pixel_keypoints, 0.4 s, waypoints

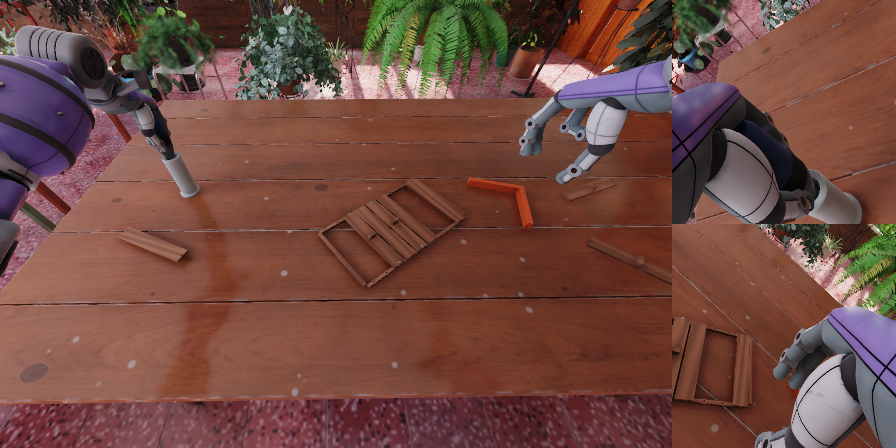R 296 -89 368, 0 64 77, -22 -75 63, 48, tips 15 15 124, 24 78 125, 6 78 125, -10 40 66. L -384 -178 584, 2 67 74, 25 72 -65, 26, tips 21 -27 124, 21 -69 125, 4 -66 124, -12 -64 122. Base. Head -1 50. Camera 478, 0 -64 -77

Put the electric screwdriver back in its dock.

R780262500728425504695385496t500500500i500500500r500500500 L297302512327390521329379503t500471489i499519494m500505498r500500500 B500500500 E499500
